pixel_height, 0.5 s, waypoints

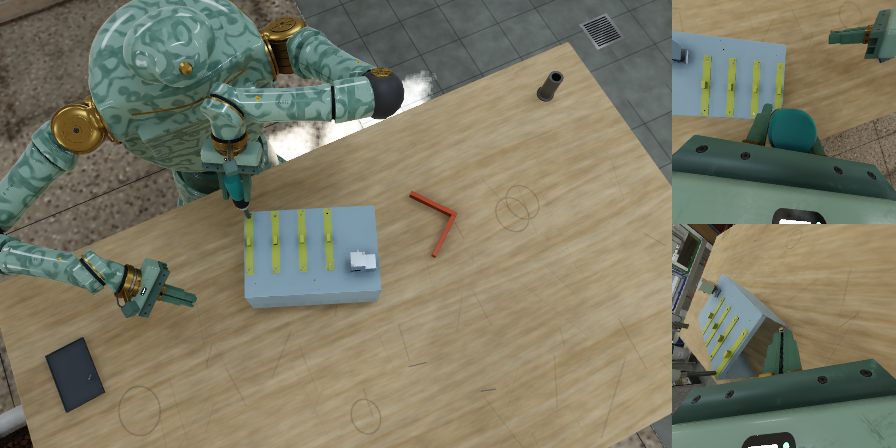R -322 1207 231, 78 61 -15, -46 40 -79, 2. L -209 1087 431, -3 88 -47, -100 1 8, 33. Base. Camera 1384, 0 95 32, 100 0 0

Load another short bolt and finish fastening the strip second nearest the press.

R230283222451474476498 L236194291500500500467 B500500500
